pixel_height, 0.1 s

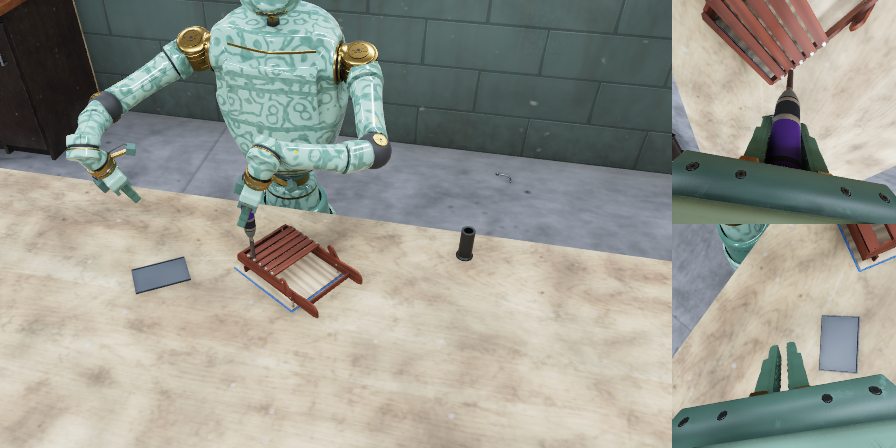R -549 1022 1328, 34 91 26, 60 0 -80, 9. L -236 998 1206, -35 94 5, -14 0 -99, 31. Base. Camera 1214, 0 65 76, 100 0 0

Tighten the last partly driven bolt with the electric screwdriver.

R133195192500500500501 L243217213500500500469
